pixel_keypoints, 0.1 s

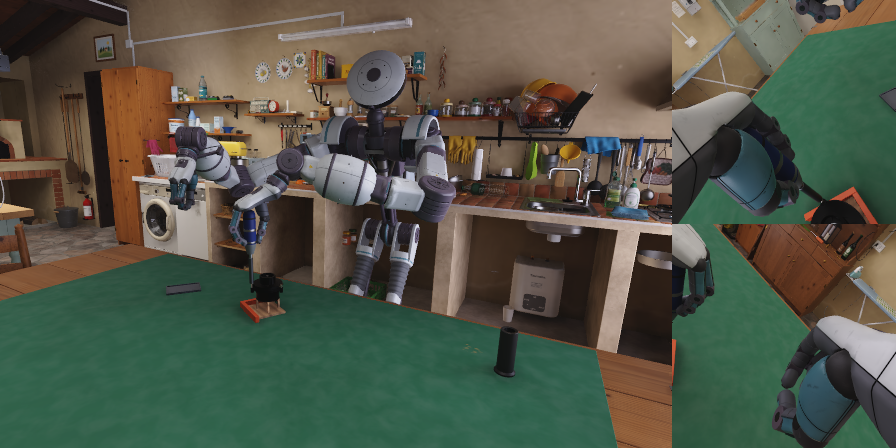R -479 -45 1239, -3 98 21, -6 21 -98, 0, tips 24 46 134, 27 71 136, 8 54 93. L -257 42 1160, -5 98 20, 85 -6 52, 26, tips 21 -34 153, 33 -80 154, 9 -82 154. Base. Camera 531, 2 -98 -21

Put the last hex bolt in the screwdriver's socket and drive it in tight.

R348421500t500500500i500500500m500500500 L414459502418518498408520505t502472491i498511496m500515494 B500500500
